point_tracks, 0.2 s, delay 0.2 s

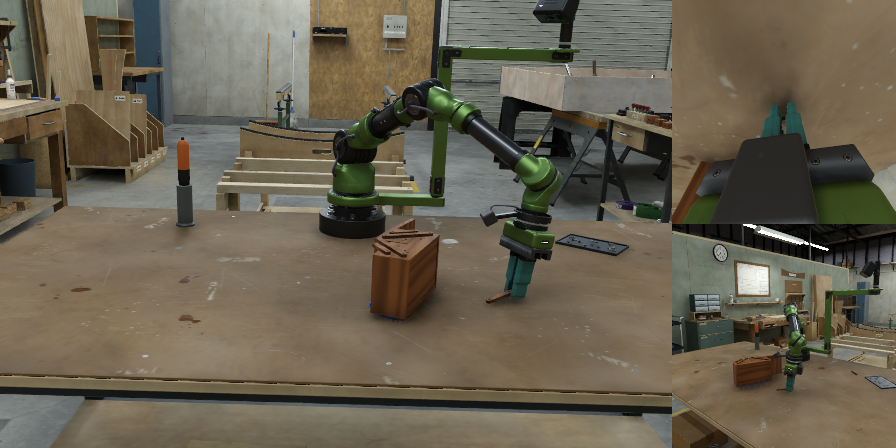R 344 125 1302, -16 96 21, 38 26 -89, 11. Camera 473, 3 -96 -26
0: (528.5, 227.7, 1.277)
1: (509.7, 285.3, 1.315)
2: (519.5, 290.8, 1.288)

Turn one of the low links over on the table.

0: (520.5, 231.9, 1.273)
1: (509.6, 289.5, 1.317)
2: (518.5, 294.5, 1.292)
